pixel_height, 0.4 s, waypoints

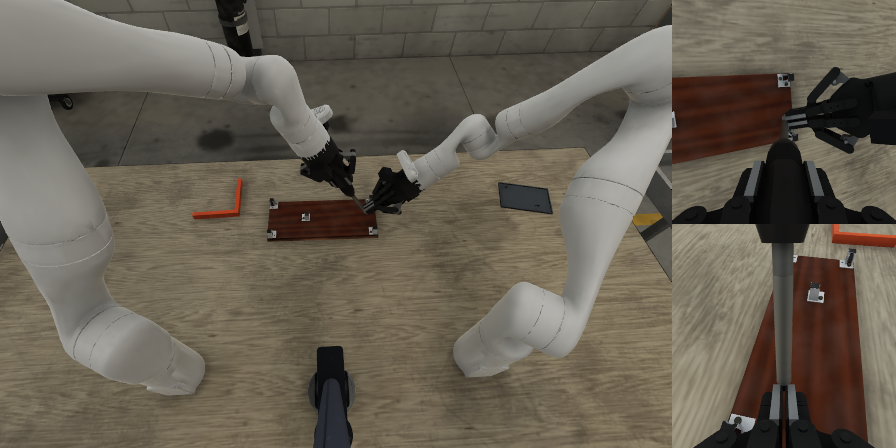R 97 736 537, -75 64 -17, -22 0 97, 2. L 9 595 516, 40 91 14, 92 -40 -4, 28. Camera 813, 0 84 55, 100 0 0

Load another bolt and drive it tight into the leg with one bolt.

R371206078500500500511 L339177219500500500472
